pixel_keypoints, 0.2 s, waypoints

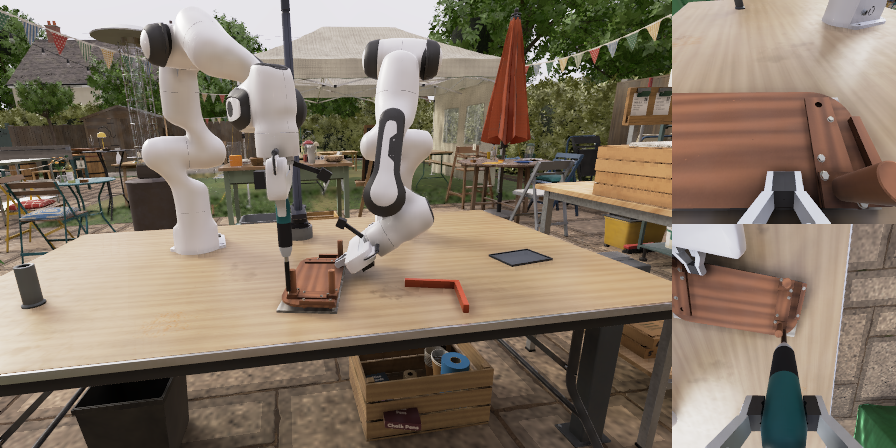R -114 -34 749, 4 97 25, 7 25 -97, 31. L 10 107 973, -83 51 22, 10 -25 96, 0. Camera 380, -3 -97 -25

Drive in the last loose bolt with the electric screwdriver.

R442394502447475496445482508 L539527503503556507502562499
